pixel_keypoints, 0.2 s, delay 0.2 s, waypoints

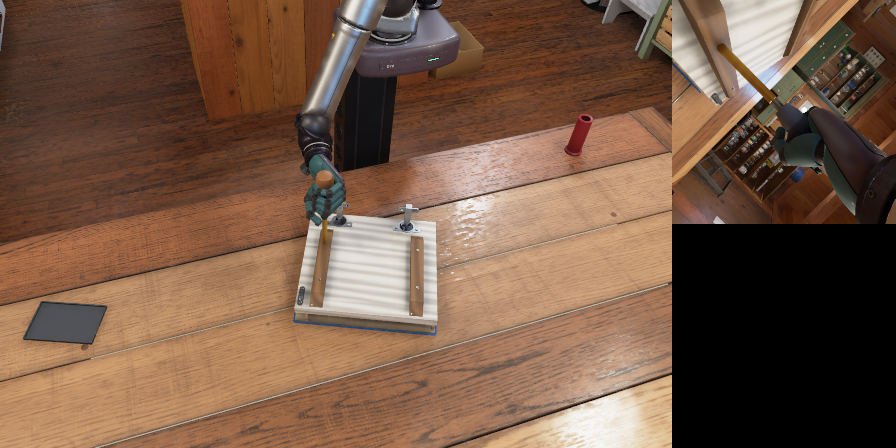R -53 -12 1192, -46 70 -54, 86 51 -8, 0, tips 35 63 103, 20 36 70, 5 35 71, -8 29 71, -21 27 71. Base. Camera 1087, 1 -68 -74

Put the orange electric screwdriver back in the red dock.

R501428497469482497477490497t499503498i501508488m499509481r498512475l499511474 B500501500
